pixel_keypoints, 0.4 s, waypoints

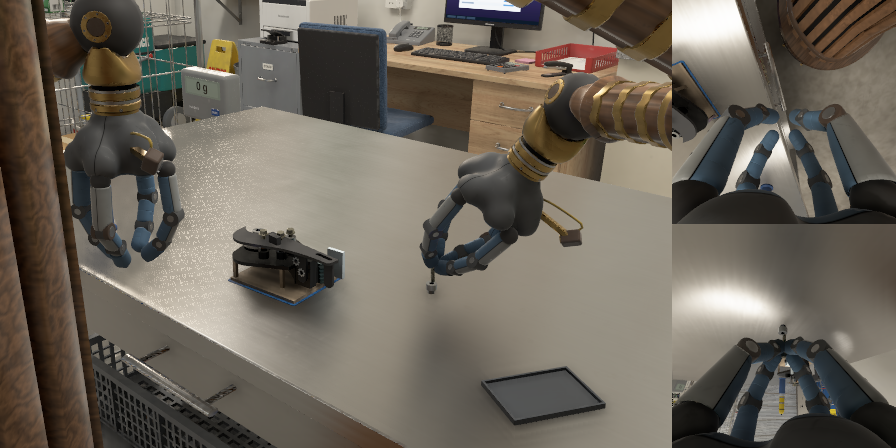R 153 49 1027, -51 69 52, -81 -19 -55, 8, tips 0 -10 179, 10 2 179, 1 17 178, -17 -2 178. L -268 29 936, -1 93 37, -18 37 -91, 29, tips 0 24 179, 24 0 179, 0 -24 179, -23 1 179. Base. Camera 488, 1 -93 -37

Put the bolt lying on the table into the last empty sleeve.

R659464501610552499600549503t500502499i496498498m498497499r502502499 L286400500288542502302522498t500500500i500500500m500500500r500500500
